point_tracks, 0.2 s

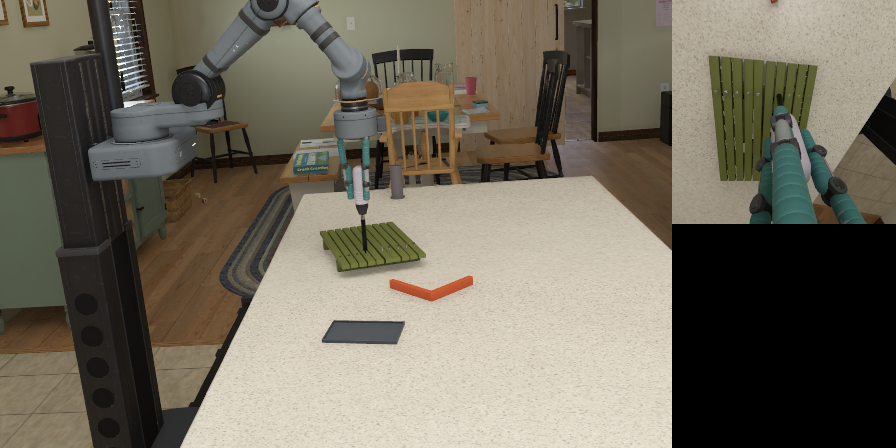R 60 -75 1893, 8 96 27, -51 27 -81, 33. Base. Camera 631, -8 -96 -27
0: (356.1, 142.1, 1.861)
1: (365.3, 189.0, 1.915)
2: (354.4, 194.3, 1.871)
base: (0.000, 0.000, 0.000)

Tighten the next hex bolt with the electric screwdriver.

0: (356.0, 141.7, 1.861)
1: (361.8, 190.2, 1.901)
2: (357.8, 192.2, 1.885)
